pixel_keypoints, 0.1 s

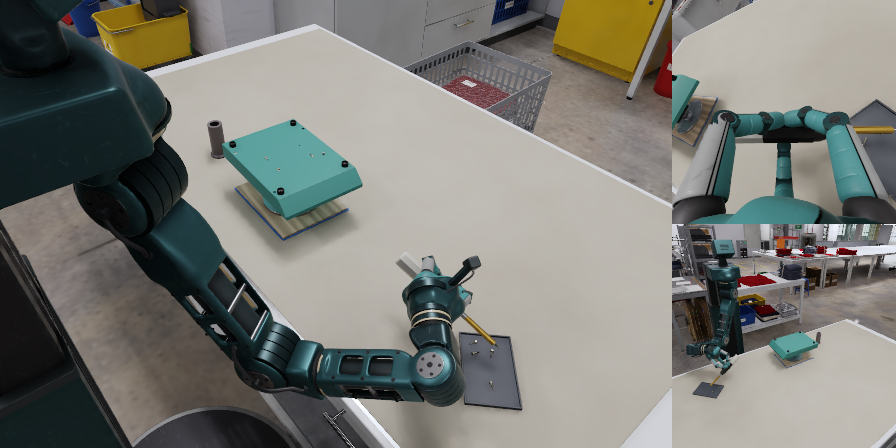R 188 106 921, 31 -16 94, 32 94 5, 15, tips 0 -8 143, 6 4 144, -28 16 153. Base. Camera 813, 1 -74 -67

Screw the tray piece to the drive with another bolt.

R586578509591544510594561510t500504498i487492490m538478476 B500500500
